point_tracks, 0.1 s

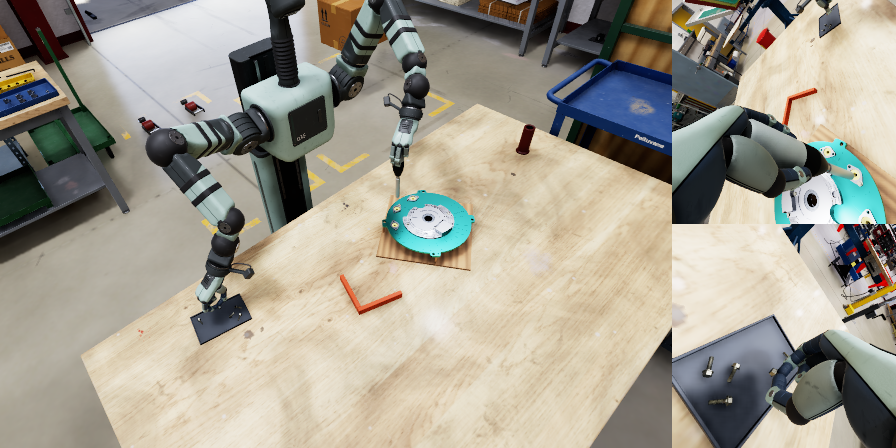R -323 225 1137, 10 66 74, -72 56 -40, 0, tips 15 34 90, 16 46 91, 6 37 55, -9 35 49. L 182 -189 1200, 6 71 70, 39 -66 64, 27, tips 13 -19 104, 21 -59 105, 5 -58 106, -9 -36 47. Base. Camera 983, -7 -69 -72
0: (202.3, 280.6, 1.048)
1: (220.3, 302.7, 1.141)
2: (214.3, 307.4, 1.133)
3: (0.015, 0.034, 0.090)
4: (0.016, 0.046, 0.091)
5: (0.006, 0.037, 0.055)
6: (-0.009, 0.035, 0.049)
10: (399.8, 121.2, 1.117)
11: (400.1, 153.4, 1.216)
12: (395.4, 162.5, 1.185)
13: (0.013, -0.019, 0.104)
14: (0.021, -0.059, 0.105)
15: (0.005, -0.058, 0.106)
16: (-0.009, -0.036, 0.047)
base: (0.000, 0.000, 0.000)

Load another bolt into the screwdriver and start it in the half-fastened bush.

0: (207.1, 279.2, 1.022)
1: (227.9, 299.1, 1.118)
2: (222.3, 304.5, 1.111)
3: (0.017, 0.036, 0.089)
4: (0.016, 0.042, 0.089)
5: (0.006, 0.037, 0.057)
6: (-0.009, 0.035, 0.051)
10: (398.0, 116.1, 1.099)
11: (397.4, 150.7, 1.193)
12: (394.1, 156.9, 1.172)
13: (0.016, -0.049, 0.093)
14: (0.018, -0.043, 0.100)
15: (0.005, -0.043, 0.100)
